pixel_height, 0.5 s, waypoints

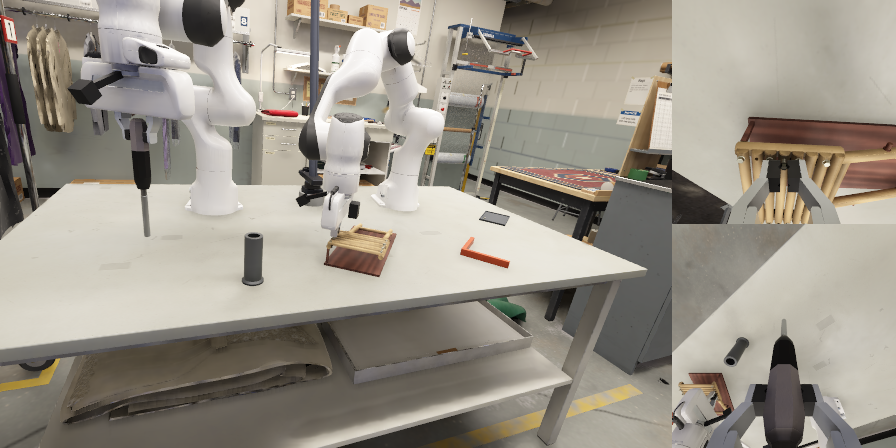R -329 98 640, 0 100 0, -96 0 29, 27. L 31 327 870, -1 100 0, 22 0 97, 6. Camera 406, 3 33 94, 100 -10 0

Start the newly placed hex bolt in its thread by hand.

R139133309500500500473 L335230079500508500501
